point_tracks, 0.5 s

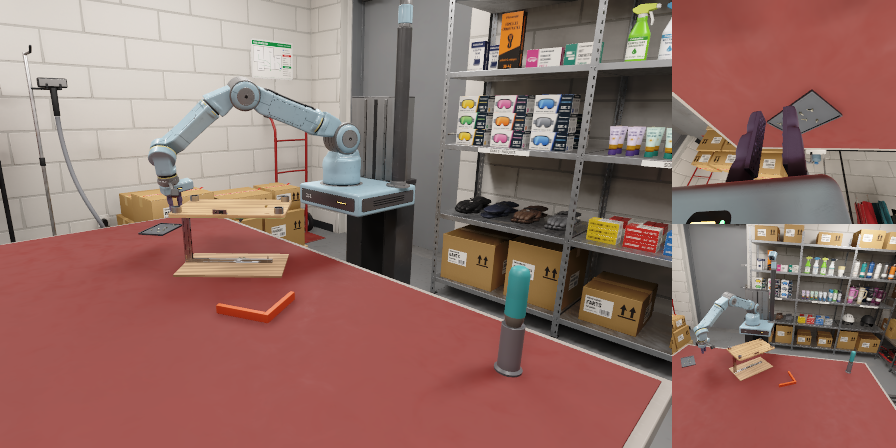R -564 -58 1510, 1 90 44, -74 31 -60, 20. Base. Camera 450, 1 -97 -26
0: (166.2, 173.6, 1.457)
1: (177.8, 204.7, 1.522)
2: (166.9, 208.0, 1.498)
base: (0.000, 0.000, 0.000)

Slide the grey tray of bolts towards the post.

0: (166.6, 179.7, 1.538)
1: (176.8, 211.9, 1.578)
2: (165.4, 212.5, 1.574)
